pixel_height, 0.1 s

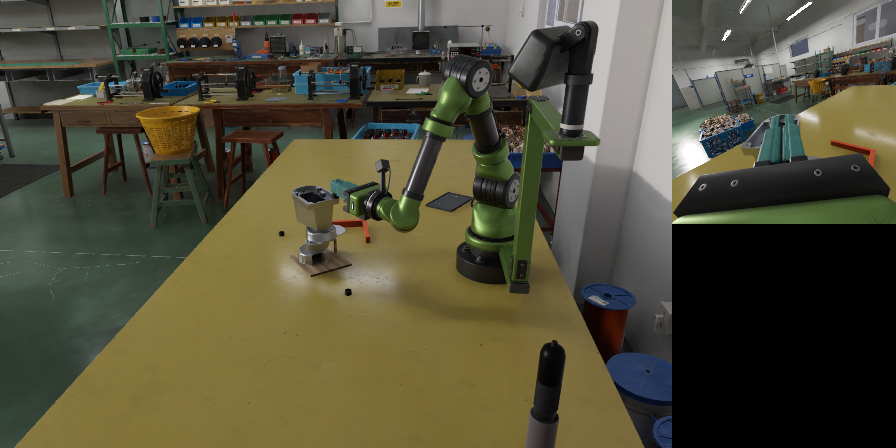R -11 423 1220, -65 -7 76, 76 0 65, 6. Camera 648, -1 39 92, 100 4 0

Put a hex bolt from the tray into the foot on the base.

R337187223500500500494
